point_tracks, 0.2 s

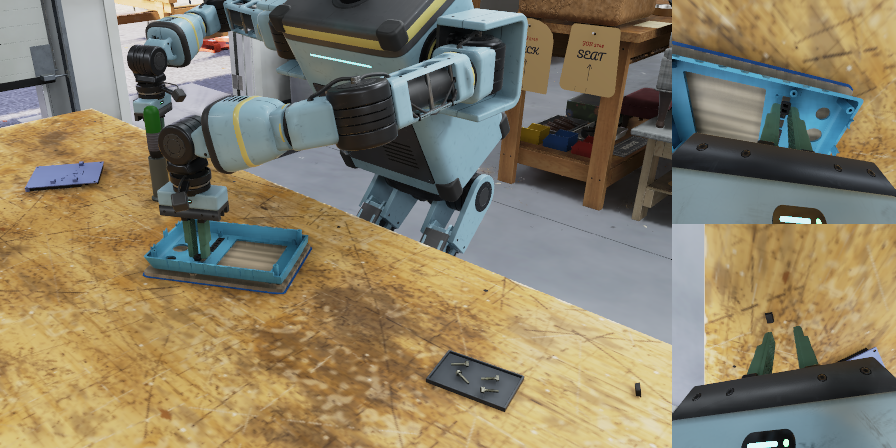R -448 -203 1657, 0 90 44, -22 43 -88, 27. L -247 47 1186, 1 90 44, -97 -10 23, 12. Base. Camera 597, -1 -90 -44
0: (151.0, 95.5, 1.604)
1: (161.1, 139.5, 1.678)
2: (152.5, 145.5, 1.636)
10: (191.1, 187.5, 1.134)
11: (190.0, 248.0, 1.190)
12: (206.5, 249.9, 1.182)
base: (0.000, 0.000, 0.000)

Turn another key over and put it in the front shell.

0: (159.9, 100.1, 1.630)
1: (170.5, 143.3, 1.702)
2: (161.1, 149.2, 1.662)
10: (191.3, 188.3, 1.135)
11: (193.2, 249.0, 1.190)
12: (203.4, 250.2, 1.185)
